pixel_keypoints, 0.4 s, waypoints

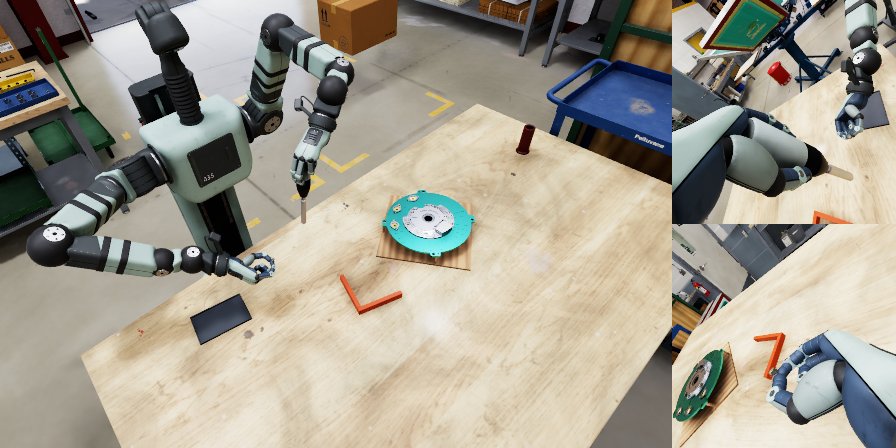R -164 94 1085, 79 -38 49, 54 80 -26, 0, tips 15 35 90, 16 45 91, 6 38 53, -9 36 47. L -75 -113 977, -9 75 66, 41 -57 71, 27, tips 14 -19 105, 21 -59 105, 6 -58 106, -9 -36 46. Base. Camera 983, -7 -69 -72

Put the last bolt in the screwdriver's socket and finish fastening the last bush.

R405581515442540503446548499t502510495i502490493m500500501r500500501 L455363472457428468449437479t503470489i498515496m499514494r500500500 B500500500
